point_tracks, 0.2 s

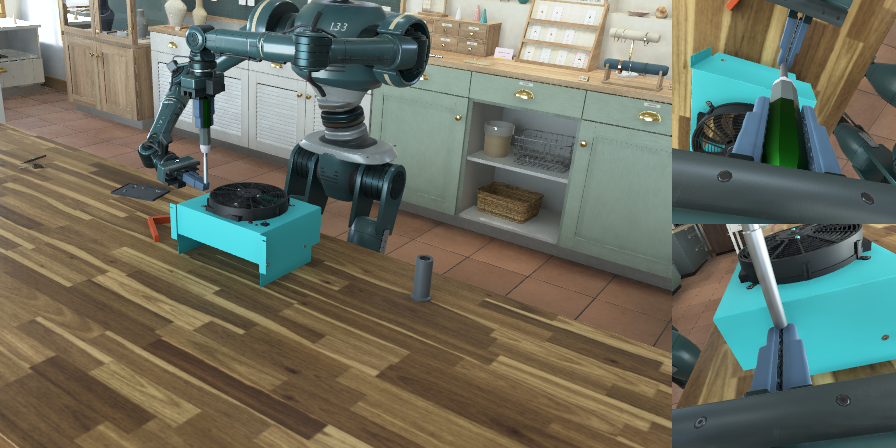R -349 -102 1877, 78 43 -46, -60 28 -75, 2. L -333 -258 1807, -4 93 38, 54 -30 79, 27. Base. Camera 770, 5 -92 -38
0: (171.7, 166.1, 1.932)
1: (205.3, 183.2, 1.886)
2: (199.2, 185.2, 1.869)
10: (202.0, 73.4, 1.761)
11: (209.6, 119.3, 1.825)
12: (196.9, 122.7, 1.788)
base: (0.000, 0.000, 0.000)

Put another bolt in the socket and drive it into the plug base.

0: (171.7, 165.9, 1.932)
1: (205.1, 183.1, 1.885)
2: (199.5, 184.9, 1.870)
10: (201.6, 73.9, 1.760)
11: (206.0, 120.6, 1.815)
12: (200.5, 122.1, 1.799)
